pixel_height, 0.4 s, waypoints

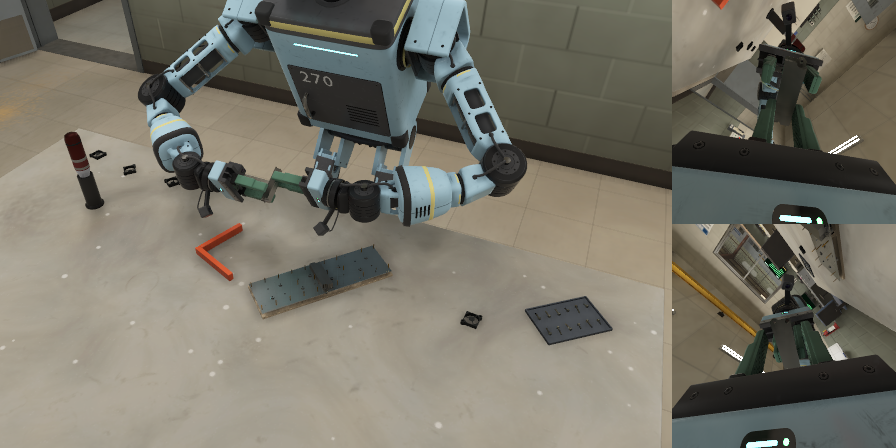R -164 768 1041, 91 0 -42, 21 87 45, 45. L -131 748 1062, -91 1 41, -21 -87 -45, 23. Base. Camera 921, 0 64 77, 100 0 0

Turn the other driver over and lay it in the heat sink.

R258190153500500501500 L285181171499500496478
